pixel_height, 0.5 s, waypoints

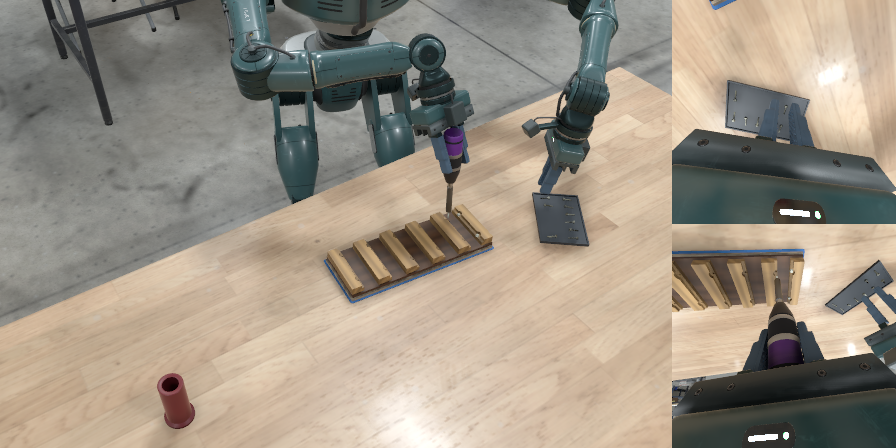R 226 776 965, 31 88 -37, 77 0 64, 36. L 432 879 1022, -15 99 -3, 9 5 99, 16. Base. Camera 949, 0 70 72, 100 -1 0

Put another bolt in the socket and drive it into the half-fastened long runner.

R454160174500500500464 L556188052503503483499 B500500500
